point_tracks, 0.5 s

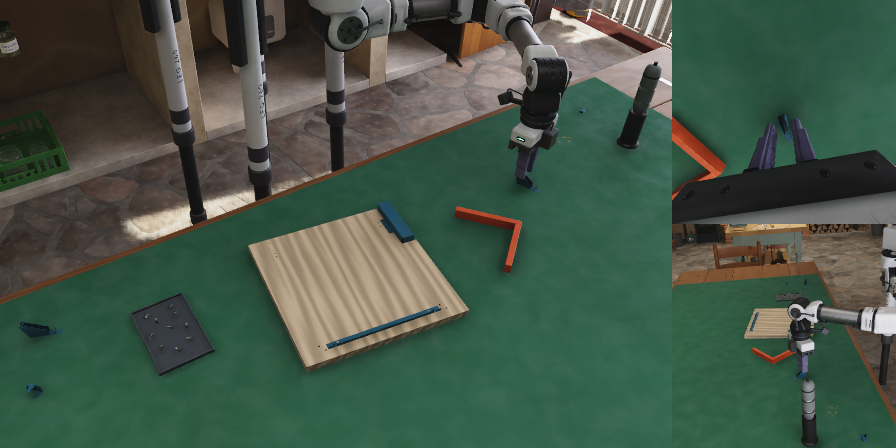R 399 -117 1405, 0 74 67, 65 -51 56, 22. Base. Camera 896, 0 -74 -67
0: (535.0, 120.2, 1.324)
1: (518.6, 172.6, 1.393)
2: (528.3, 163.4, 1.417)
base: (0.000, 0.000, 0.000)

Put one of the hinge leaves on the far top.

0: (533.6, 125.4, 1.332)
1: (517.4, 177.2, 1.401)
2: (527.0, 168.0, 1.425)
